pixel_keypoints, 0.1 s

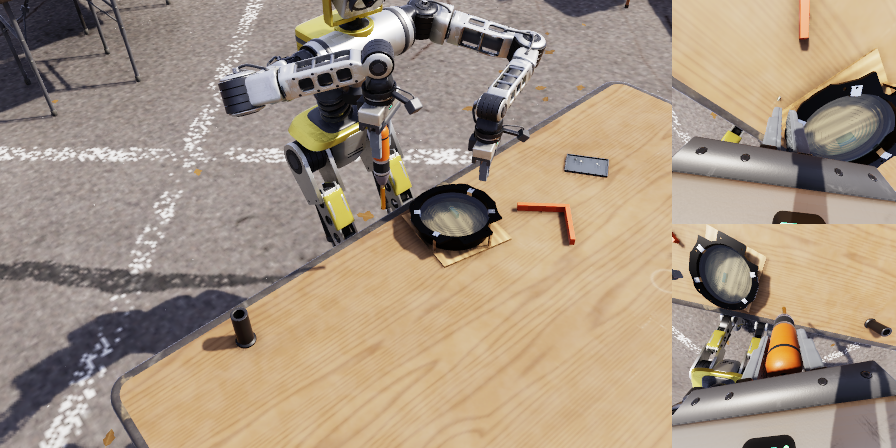R 97 -166 1386, 8 72 69, -44 64 -63, 36. L 389 -131 1702, 7 72 69, -42 65 -64, 8. Base. Camera 1188, -8 -73 -68

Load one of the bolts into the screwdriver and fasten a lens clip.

R542311499548373497540391502 L651370503645431502650420504 B500500500
